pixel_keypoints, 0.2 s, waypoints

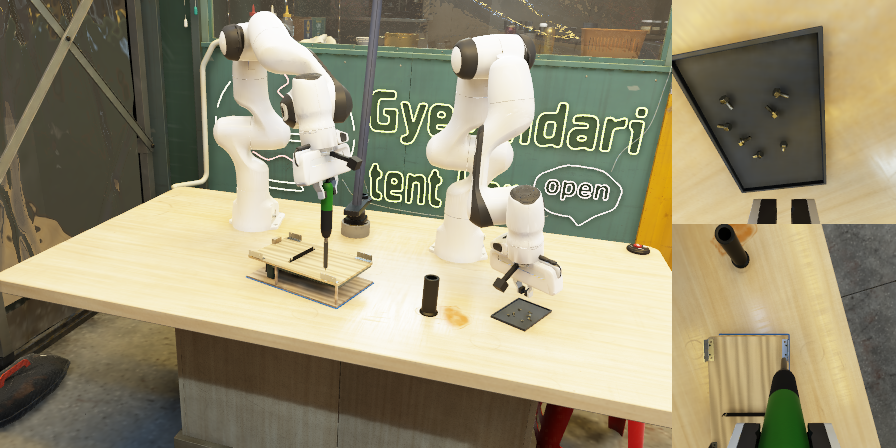R -21 -79 1418, 16 96 21, -55 27 -79, 30. L 490 172 1489, 15 87 46, -58 -30 76, 9. Camera 717, 3 -94 -34

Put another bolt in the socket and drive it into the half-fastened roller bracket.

R483380501493450493489453510 L686542501680596503692605499
